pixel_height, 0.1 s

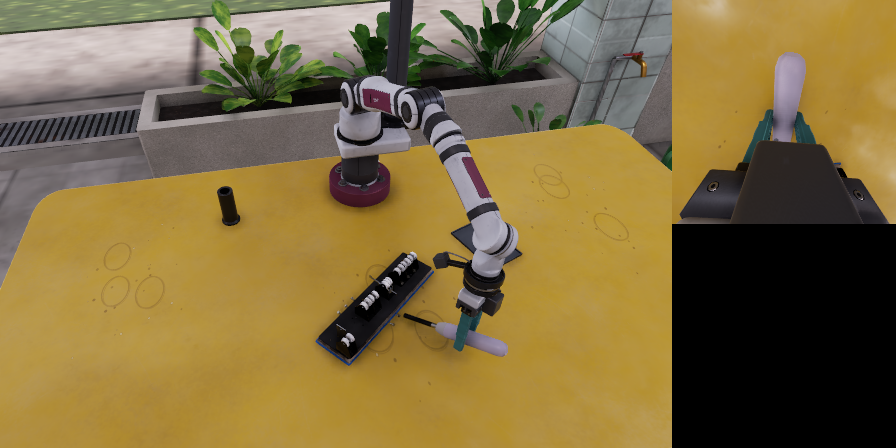R 232 808 541, -8 99 -14, -67 -16 -72, 29. Camera 860, -2 68 73, 100 2 0

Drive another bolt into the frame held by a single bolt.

R464337053500500500471
